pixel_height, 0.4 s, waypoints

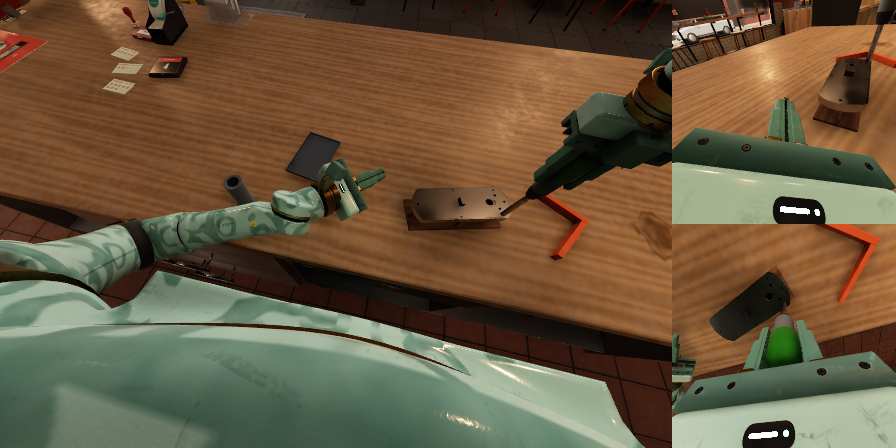R 359 299 219, 0 100 -1, 95 0 -32, 35. L 91 400 299, 83 19 53, 45 34 -82, 2. Base. Camera 485, 0 91 41, 100 0 0

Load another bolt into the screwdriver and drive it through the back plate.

R559175190500500500490 L377174084500500501498 B500501500
